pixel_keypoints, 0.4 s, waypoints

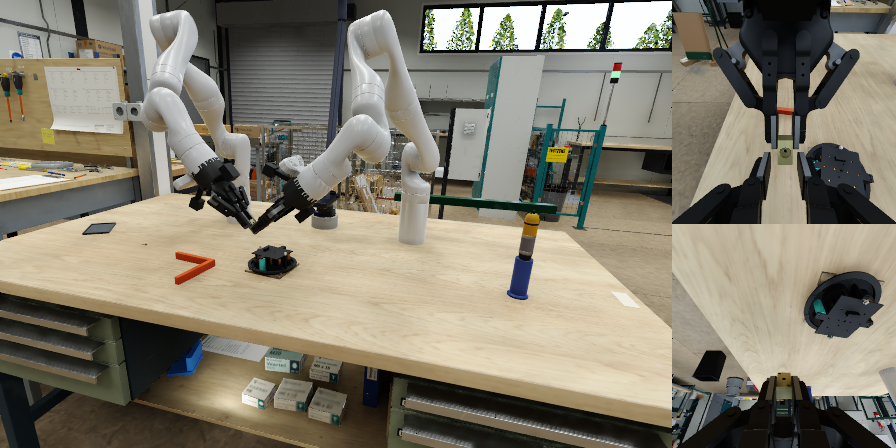R -216 -16 859, 60 79 6, 26 -27 93, 15. L -170 -2 849, -75 55 37, 25 -28 93, 29. Camera 410, 3 -96 -29

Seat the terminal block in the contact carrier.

R376428500406490508411487492 L463452499429495484425499516
